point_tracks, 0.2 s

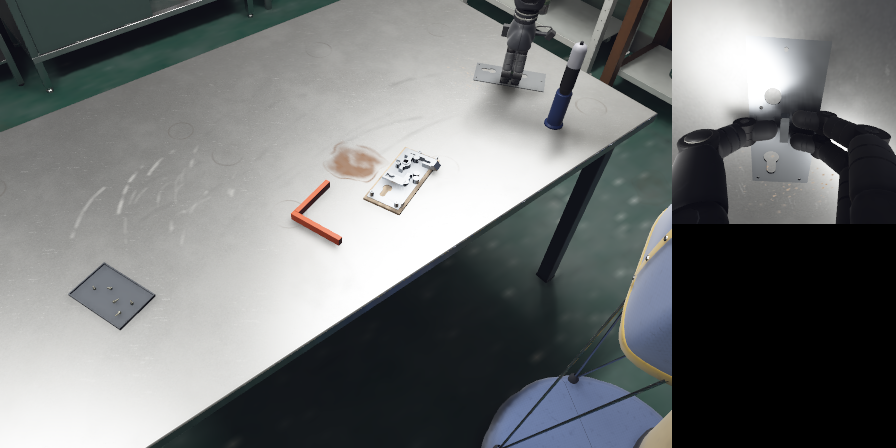R 492 -417 1669, 1 65 76, -29 73 -62, 15, tips 0 -19 158, 15 19 160, -15 19 160. Base. Camera 997, 0 -65 -76
0: (518.9, 37.4, 1.578)
1: (509.9, 71.8, 1.680)
2: (508.5, 78.9, 1.658)
3: (0.000, -0.019, 0.158)
4: (0.015, 0.019, 0.160)
5: (-0.015, 0.019, 0.160)
base: (0.000, 0.000, 0.000)

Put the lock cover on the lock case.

0: (518.9, 37.2, 1.577)
1: (509.8, 71.4, 1.680)
2: (508.4, 78.8, 1.657)
3: (0.000, -0.020, 0.159)
4: (0.015, 0.019, 0.161)
5: (-0.015, 0.020, 0.160)
